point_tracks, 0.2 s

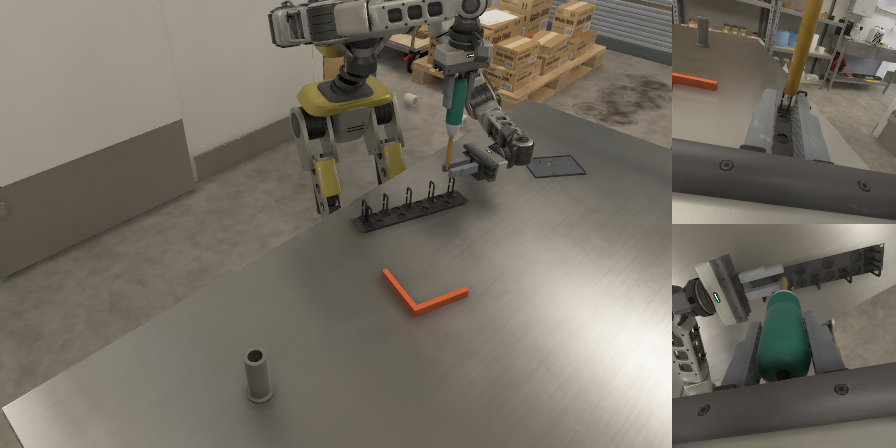R 259 -267 1182, 1 78 62, -91 26 -32, 36. L 270 -128 1293, -90 26 -35, -43 -56 71, 16. Base. Camera 1590, 0 -78 -62
0: (463.2, 43.9, 1.107)
1: (466.4, 96.5, 1.191)
2: (444.4, 101.4, 1.173)
10: (490.5, 157.8, 1.335)
11: (445.1, 165.1, 1.306)
12: (454.1, 172.5, 1.280)
base: (0.000, 0.000, 0.000)

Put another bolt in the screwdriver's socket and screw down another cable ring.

0: (463.2, 43.2, 1.106)
1: (464.5, 96.4, 1.188)
2: (446.4, 100.4, 1.174)
10: (490.4, 157.7, 1.335)
11: (445.1, 165.0, 1.306)
12: (454.0, 172.5, 1.281)
